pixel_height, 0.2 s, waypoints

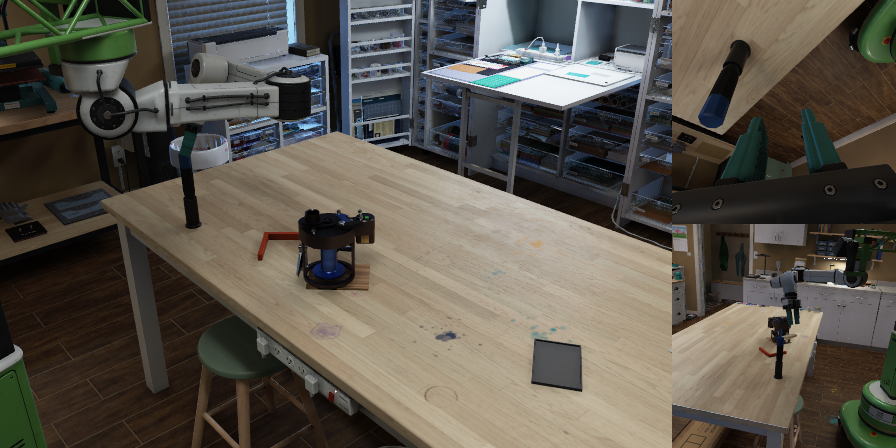R -407 614 1716, -36 93 5, 4 6 -100, 37. Base. Camera 896, -1 44 90, 100 2 0

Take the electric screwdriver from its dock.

R185145277505477486508 B500500500
